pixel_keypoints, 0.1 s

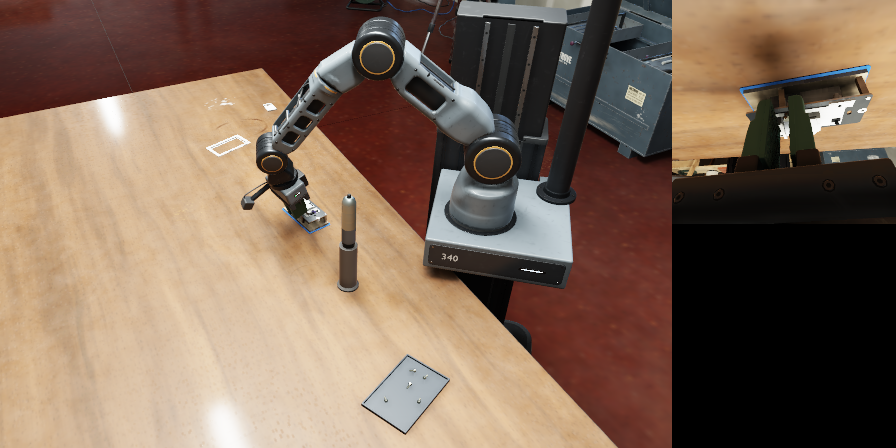R -95 -36 1487, 25 64 73, -58 -50 64, 12. Base. Camera 934, 0 -79 -61

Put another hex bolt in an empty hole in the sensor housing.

R443419478465478476454466481 B500500500
